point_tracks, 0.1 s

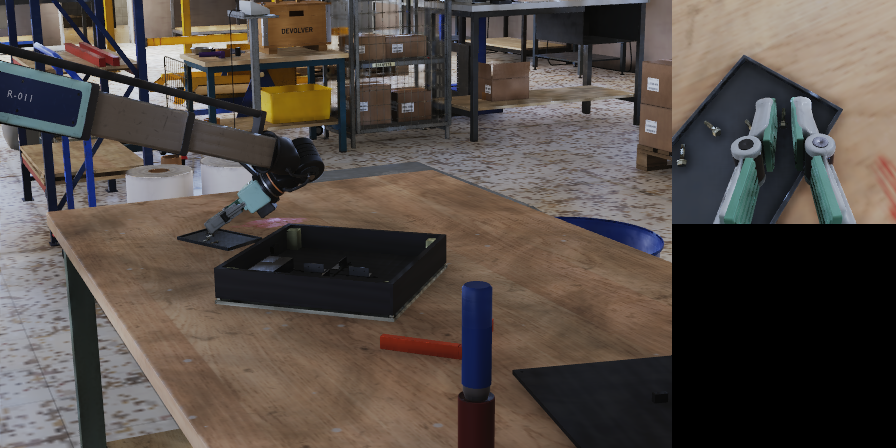R -248 -1 2286, -80 55 23, 10 -25 96, 10. Base. Camera 583, -2 -97 -25
0: (259.6, 189.8, 2.259)
1: (211.9, 224.6, 2.271)
2: (214.9, 220.9, 2.300)
base: (0.000, 0.000, 0.000)

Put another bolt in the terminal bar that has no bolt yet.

0: (259.8, 190.2, 2.260)
1: (212.0, 225.0, 2.272)
2: (215.0, 221.4, 2.301)
